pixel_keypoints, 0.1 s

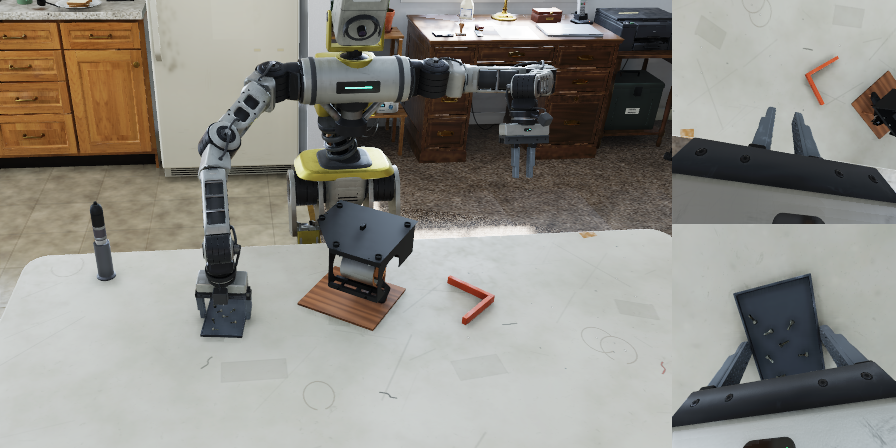R -261 210 1681, -3 74 67, 100 3 1, 96. L 461 -126 1755, 2 99 17, -99 4 -12, 24. Base. Camera 1037, 3 -87 -49

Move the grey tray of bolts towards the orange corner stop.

R386577499367628499412631499 L686349500 B500500500
